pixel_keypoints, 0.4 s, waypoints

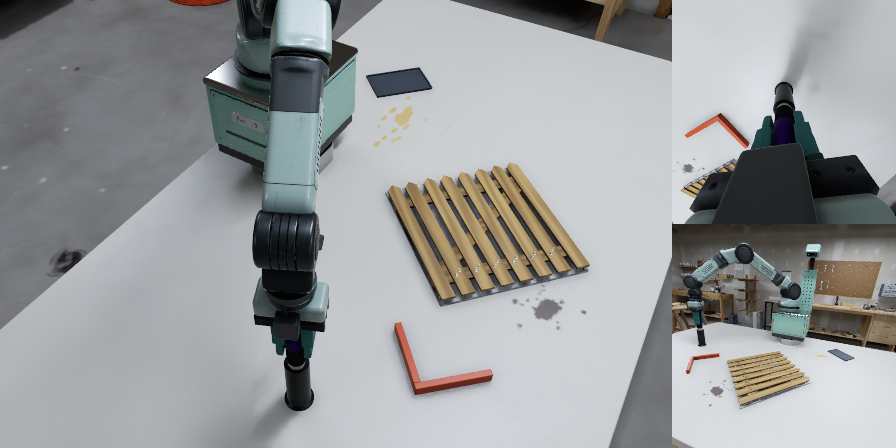R -59 174 941, 0 69 72, -99 -9 9, 29. Camera 958, 0 -69 -72

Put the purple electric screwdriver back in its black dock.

R454603501483683499434675501
